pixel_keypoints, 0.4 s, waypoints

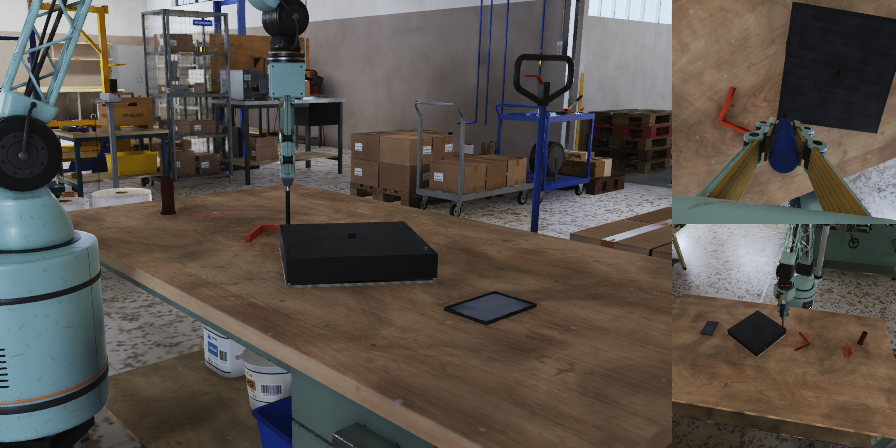R -116 -135 1579, 0 98 21, 13 21 -97, 31. Base. Camera 419, 0 -98 -22

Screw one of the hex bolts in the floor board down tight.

R450339500450414491451416510
